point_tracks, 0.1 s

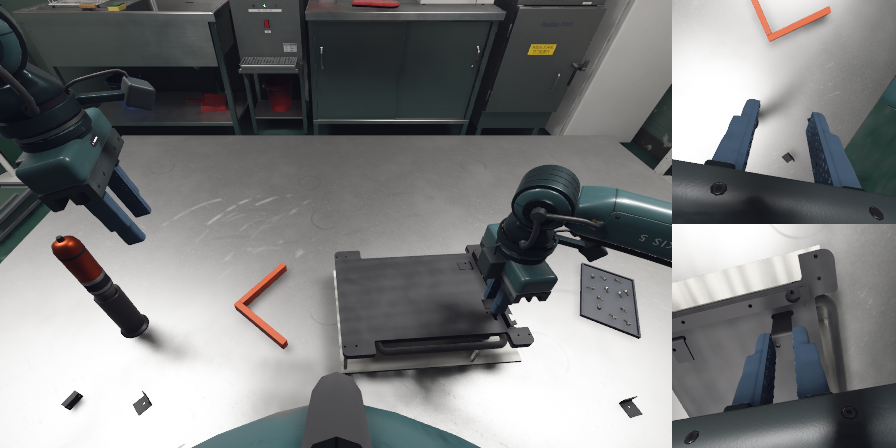R 258 123 521, 5 74 67, 6 67 -74, 16. L -249 -5 400, 17 68 72, 26 67 -69, 40. Base. Head 0 44. Camera 1322, 0 -72 -69
0: (519.4, 247.7, 0.441)
1: (489.8, 289.8, 0.535)
2: (499.5, 308.6, 0.508)
10: (58.8, 134.5, 0.314)
11: (129.8, 236.1, 0.379)
12: (138.2, 203.9, 0.421)
base: (0.000, 0.000, 0.000)
head: (0.001, 0.767)

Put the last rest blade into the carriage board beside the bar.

0: (519.1, 248.2, 0.443)
1: (492.7, 294.6, 0.530)
2: (498.2, 305.2, 0.515)
10: (59.1, 134.4, 0.314)
11: (130.0, 236.0, 0.379)
12: (138.4, 203.8, 0.420)
